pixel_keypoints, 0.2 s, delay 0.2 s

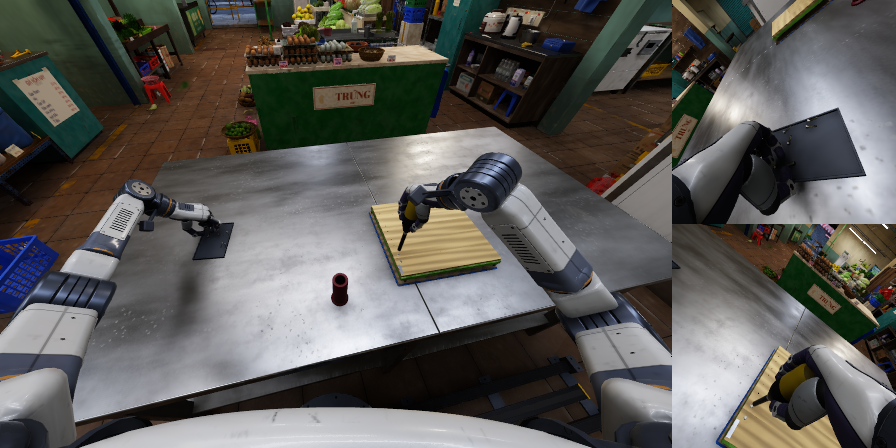R 182 -8 558, -6 67 74, -25 -73 63, 27, tips 15 24 124, 24 65 125, 5 66 125, -10 43 56, -22 42 51. L -435 33 764, 1 67 74, -90 33 -29, 3, tips 18 -34 106, 18 -61 108, 6 -44 74, -10 -41 66, -21 -39 59. Base. Head 0 48. Camera 598, 0 -67 -74

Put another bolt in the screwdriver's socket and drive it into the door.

R589436497575500507568487490t502529491i498486495m501487495r500500500l501499501 L355476502369516501376512501t500500500i500501500m500500499r500500500l501500500 B500500500
